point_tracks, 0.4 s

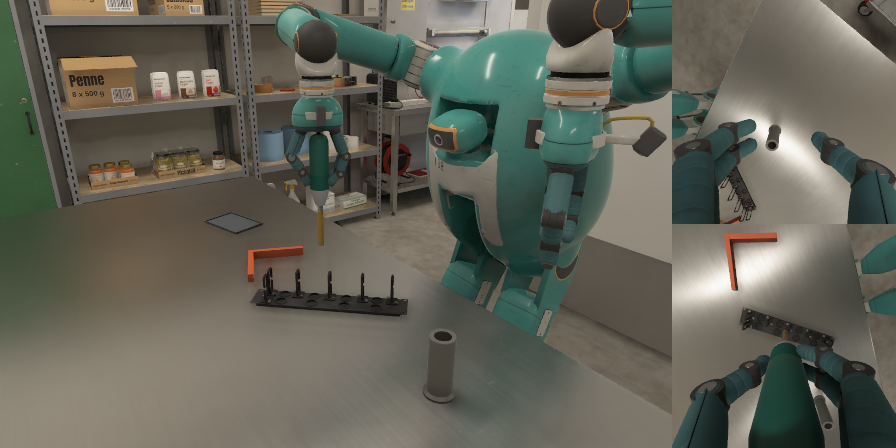R -32 -87 904, 1 93 36, 98 -8 18, 26, tips 0 -22 145, 12 21 146, -12 22 146. L 244 18 545, 2 93 36, -48 33 -81, 60, tips 0 39 146, 12 -38 147, -12 -37 147. Base. Camera 1259, -2 -93 -36
0: (316.4, 110.3, 0.862)
1: (305.2, 176.8, 0.900)
2: (329.9, 175.4, 0.909)
3: (0.000, -0.022, 0.145)
4: (0.012, 0.021, 0.146)
5: (-0.012, 0.022, 0.146)
10: (569.3, 131.6, 0.502)
11: (548.7, 252.3, 0.513)
12: (556.9, 226.8, 0.578)
13: (0.000, 0.039, 0.146)
14: (0.012, -0.038, 0.147)
15: (-0.012, -0.037, 0.147)
base: (0.000, 0.000, 0.000)

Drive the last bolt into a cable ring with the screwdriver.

0: (307.6, 140.6, 0.883)
1: (305.2, 204.9, 0.920)
2: (320.7, 202.1, 0.929)
3: (0.000, 0.005, 0.134)
4: (0.012, 0.001, 0.137)
5: (-0.012, -0.001, 0.136)
10: (569.5, 131.5, 0.502)
11: (548.9, 252.3, 0.512)
12: (557.0, 226.7, 0.578)
15: (-0.012, -0.038, 0.147)
